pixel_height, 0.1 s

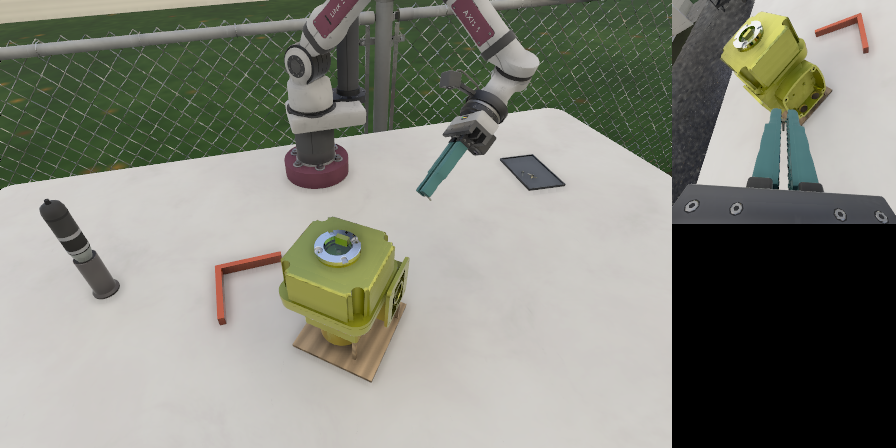R 134 361 500, -62 57 -54, -25 51 82, 6. Camera 561, -2 65 76, 100 4 0

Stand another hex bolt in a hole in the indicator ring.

R407193220504492526494
